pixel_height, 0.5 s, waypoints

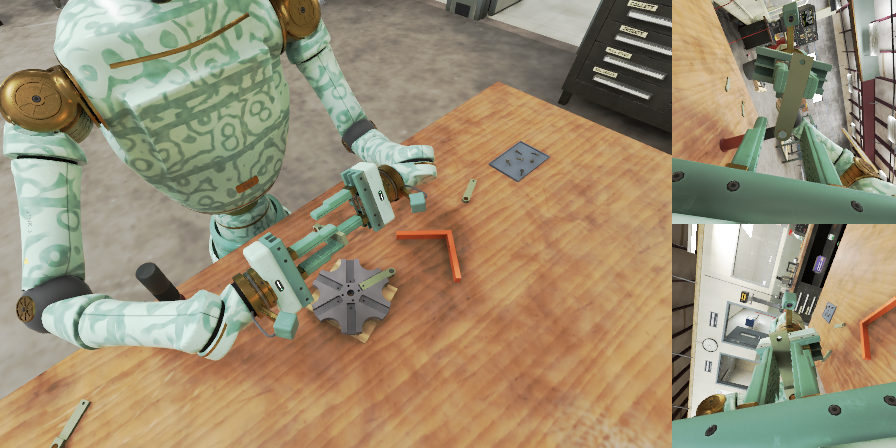R -38 429 308, 78 0 63, 31 87 -39, 17. L -52 454 353, -79 0 -62, -31 -87 39, 38. Base. Camera 712, -6 79 62, 100 7 0

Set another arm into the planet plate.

R331238282500500500483 L321226257500500500462 B500500500
